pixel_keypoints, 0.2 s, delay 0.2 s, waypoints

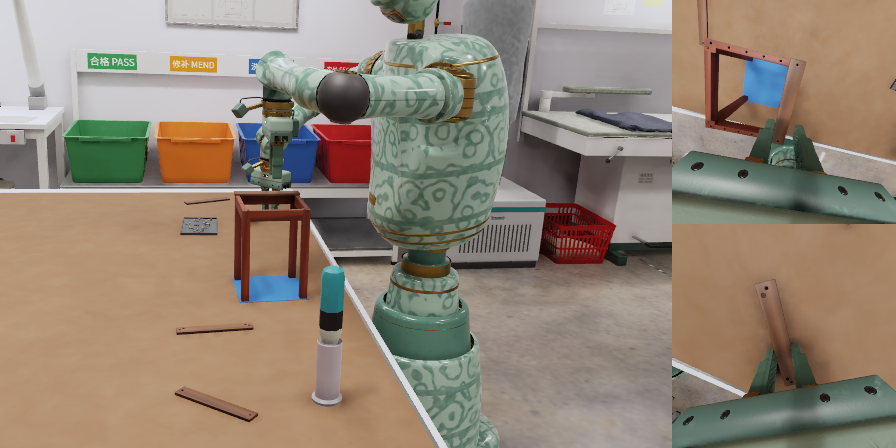R -192 -39 2105, -6 96 29, -84 -20 50, 22. L -130 -114 1570, -5 96 28, -25 -28 93, 27. Base. Camera 588, 5 -96 -28

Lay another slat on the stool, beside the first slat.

R434395486438459477428458473 L441337500437417500441424500 B500500500
